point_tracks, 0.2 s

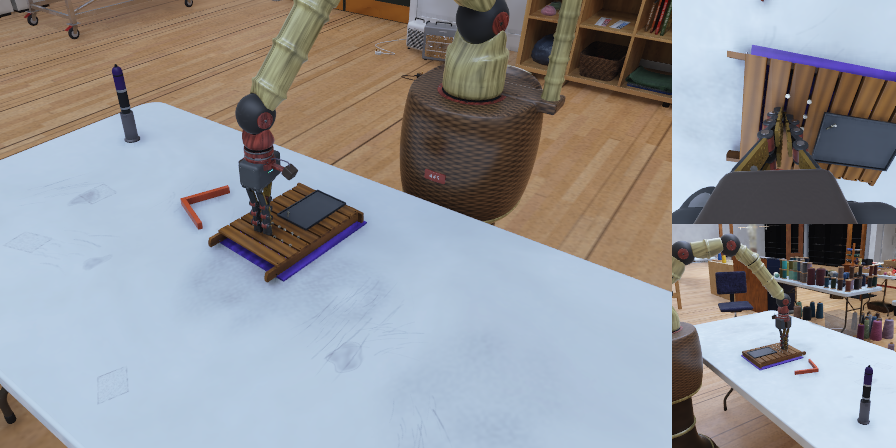R -165 2 1336, 0 82 58, 48 -51 72, 4. Base. Camera 828, 0 -82 -58
0: (260.3, 179.2, 1.267)
1: (261.0, 226.3, 1.328)
2: (266.8, 221.1, 1.345)
base: (0.000, 0.000, 0.000)

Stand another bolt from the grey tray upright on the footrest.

0: (260.3, 179.2, 1.267)
1: (260.4, 226.8, 1.326)
2: (267.3, 220.6, 1.346)
